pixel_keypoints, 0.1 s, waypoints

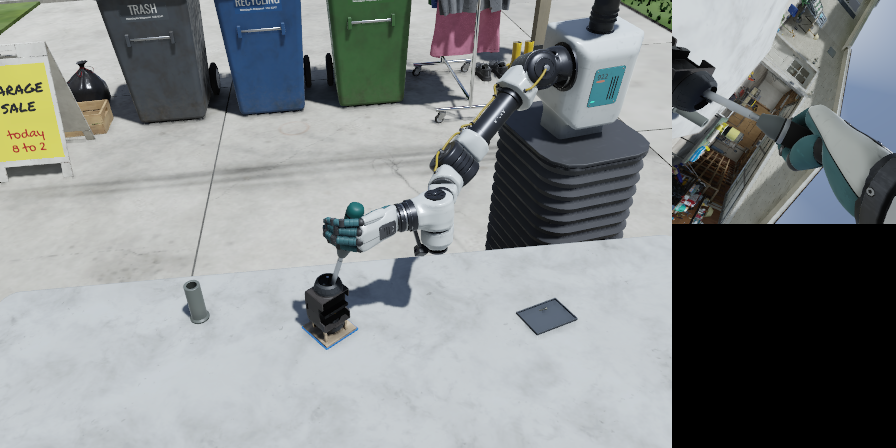R -12 12 1190, -92 -16 36, -38 58 -72, 0, tips 15 49 119, 21 56 124, 4 56 122, -12 54 120, -27 69 109. Base. Camera 1750, -6 -81 -58

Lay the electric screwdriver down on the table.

R548522499495504499491512499t504519490i499487495m500500500r500498500l500499500 B501500499
